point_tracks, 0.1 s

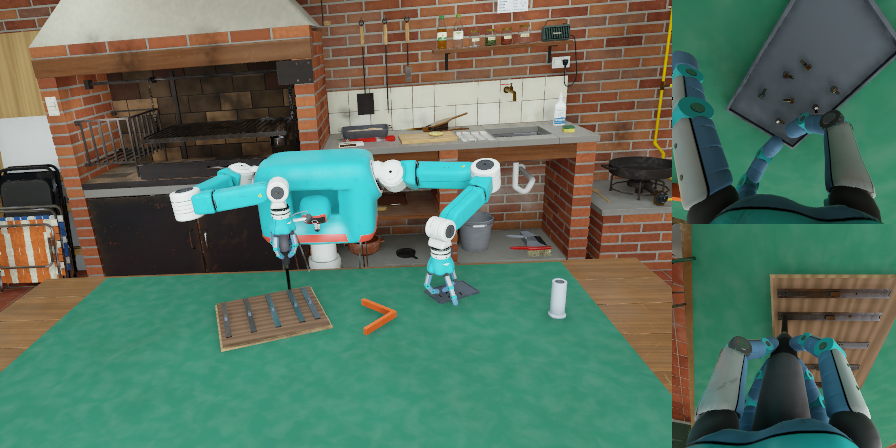R -163 94 1648, 7 93 35, -48 34 -81, 22, tips 0 -17 123, 17 0 123, 0 19 122, -19 0 123. L 330 216 1610, 7 94 34, 96 -16 23, 10, tips 0 11 111, 96 0 109, 0 -12 111, -96 0 108. Base. Camera 1543, -7 -94 -33
0: (280.2, 217.2, 1.606)
1: (287.9, 249.6, 1.665)
2: (280.5, 254.7, 1.631)
3: (0.000, -0.017, 0.123)
4: (0.017, 0.000, 0.123)
5: (0.000, 0.019, 0.122)
6: (-0.019, 0.000, 0.123)
10: (439.7, 256.5, 1.570)
11: (444.2, 290.7, 1.613)
12: (435.6, 292.4, 1.607)
13: (0.000, 0.011, 0.111)
14: (0.096, 0.000, 0.109)
15: (0.000, -0.012, 0.111)
16: (-0.096, 0.000, 0.108)
base: (0.000, 0.000, 0.000)

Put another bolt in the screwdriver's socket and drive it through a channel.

0: (280.1, 217.4, 1.606)
1: (286.5, 250.7, 1.660)
2: (281.7, 254.0, 1.637)
3: (-0.001, 0.005, 0.110)
4: (-0.013, -0.004, 0.103)
5: (-0.003, -0.010, 0.104)
6: (0.013, -0.003, 0.103)
10: (439.7, 256.5, 1.570)
11: (444.1, 290.7, 1.613)
12: (435.6, 292.4, 1.607)
14: (0.096, 0.000, 0.108)
16: (-0.096, 0.000, 0.109)
